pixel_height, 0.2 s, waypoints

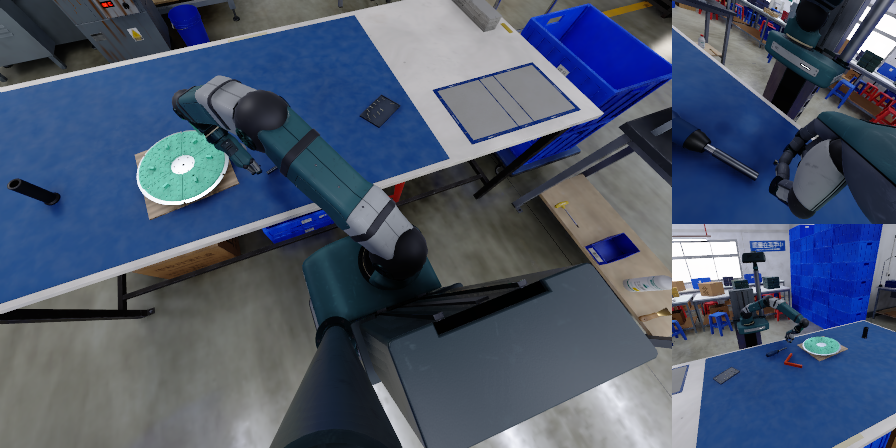R -258 626 441, 25 96 13, 55 -3 -83, 0, tips 18 41 106, 19 53 107, 7 45 63. Base. Camera 676, 0 93 36, 100 0 0

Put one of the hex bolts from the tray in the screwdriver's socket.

R259173021497496500500t501503498i501497498m500499501 B500500500
